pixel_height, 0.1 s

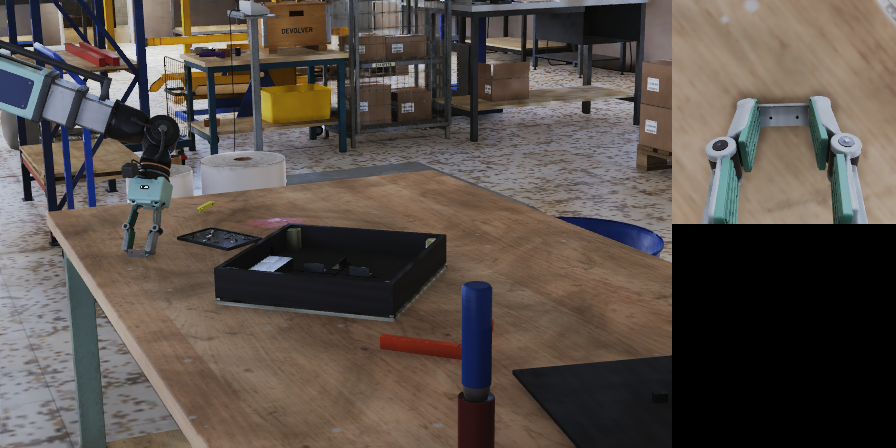R -392 562 2078, -16 84 -52, -96 0 28, 35. Base. Camera 583, -1 25 97, 100 2 0

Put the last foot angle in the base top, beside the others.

R137244023518500495490 B500500500
